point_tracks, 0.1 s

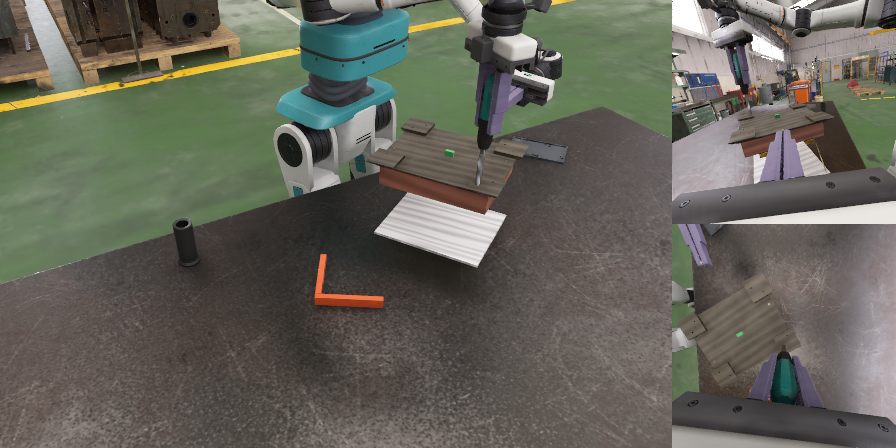R 272 -180 1054, 2 80 60, 39 54 -74, 27. L 353 -255 1341, -69 53 -50, -72 -41 56, 2. Base. Camera 802, 0 -81 -59
0: (496.5, 56.9, 0.983)
1: (479.6, 116.7, 1.072)
2: (494.9, 127.5, 1.037)
10: (518.4, 88.6, 1.400)
11: (486.2, 109.2, 1.347)
12: (494.5, 112.1, 1.335)
base: (0.000, 0.000, 0.000)

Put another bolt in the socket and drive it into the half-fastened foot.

0: (496.6, 58.1, 0.984)
1: (484.1, 120.8, 1.063)
2: (490.7, 125.4, 1.048)
10: (518.5, 88.7, 1.400)
11: (486.6, 109.4, 1.346)
12: (494.3, 112.1, 1.335)
